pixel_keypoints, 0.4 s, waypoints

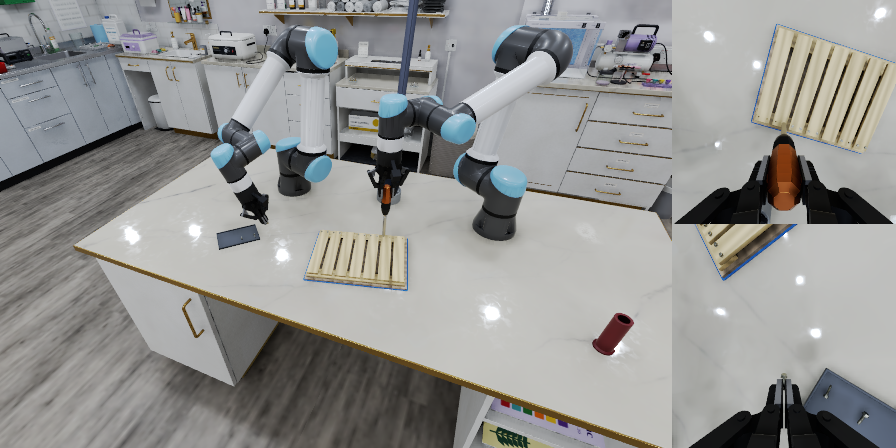R -269 -21 1272, 34 73 60, -60 66 -46, 1. L 165 -108 1120, 3 81 59, -99 10 -8, 29. Camera 805, -3 -80 -60

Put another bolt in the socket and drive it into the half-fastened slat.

R418463490443490481442494483 L552400503545451503554450502
